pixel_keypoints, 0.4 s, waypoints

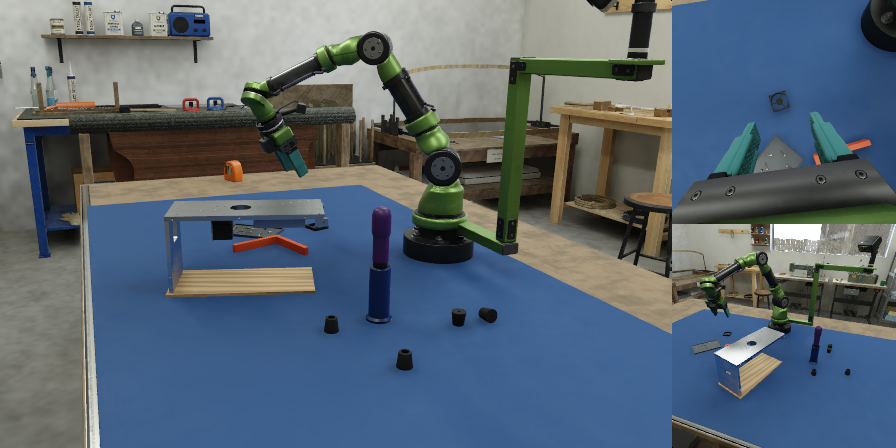R -106 -145 1591, 41 76 51, 51 27 -81, 66. Camera 473, 1 -96 -27

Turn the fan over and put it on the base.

R446441541468465547487473553
